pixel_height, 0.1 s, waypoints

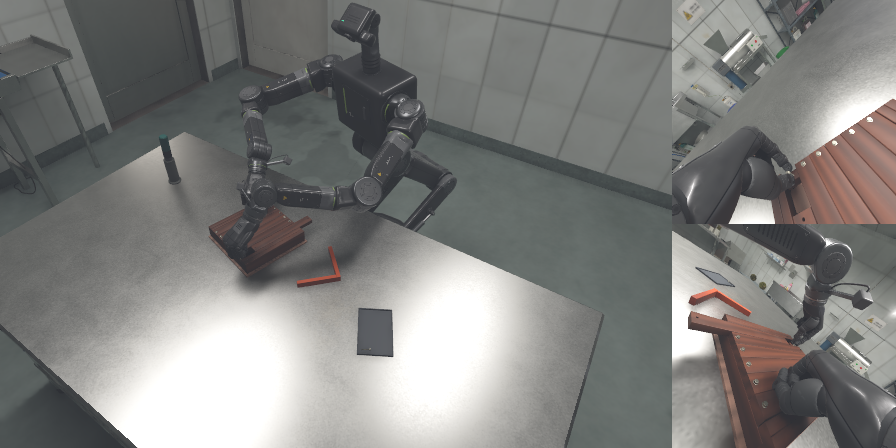R -253 1022 1148, -1 93 -36, -7 -36 -93, 0, tips 34 68 98, 21 43 63, 5 40 64, -10 38 59, -22 37 55. L -287 1002 943, 0 100 0, 75 0 66, 0, tips 14 -37 125, 18 -54 126, 7 -45 69, -10 -42 62, -22 -41 56. Base. Camera 1059, 0 68 73, 100 -1 0

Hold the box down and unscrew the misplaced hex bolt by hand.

R259217019503501502500t498490509i500499500m500500500r500500501l500500500 L238254056500500500500t502501500i499498500m500500500r500500499l500500499 B500500500
